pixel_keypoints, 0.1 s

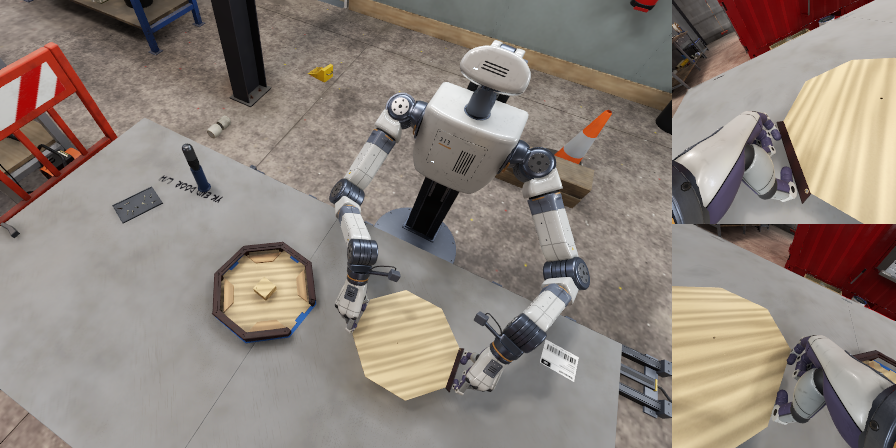R 70 279 1001, 20 64 74, -51 72 -48, 25, tips 13 19 106, 16 76 107, 6 44 72, -10 41 64, -21 39 58. L 333 406 937, -30 39 87, 47 -73 49, 27, tips 13 -18 107, 16 -77 107, 6 -44 72, -10 -41 65, -21 -39 59. Base. Camera 1048, 5 -54 -84

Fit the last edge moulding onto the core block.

R519611498529629500521652496t503499500i500500500m500500500r500500500l500500500 L645713501619701503613728499t503501500i500501499m500500500l500500500 B502453480
